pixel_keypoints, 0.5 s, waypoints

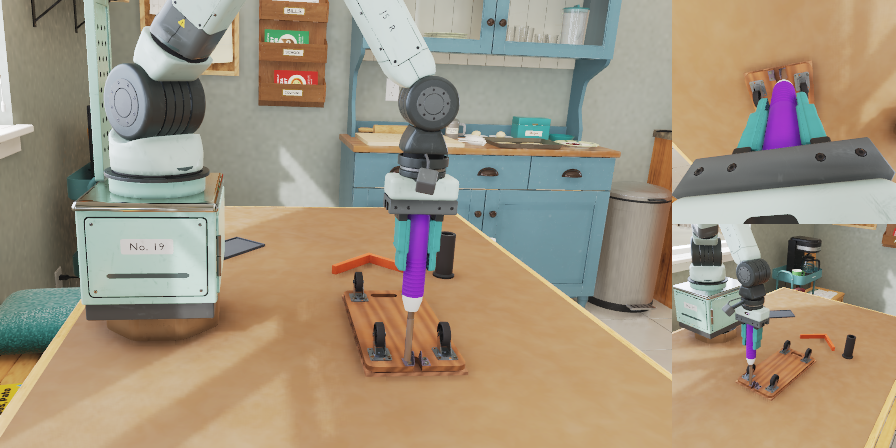R 114 52 873, -4 97 25, -99 -1 -12, 32. Camera 453, 4 -96 -26

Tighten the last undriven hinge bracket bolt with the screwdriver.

R583428500583550498569550503
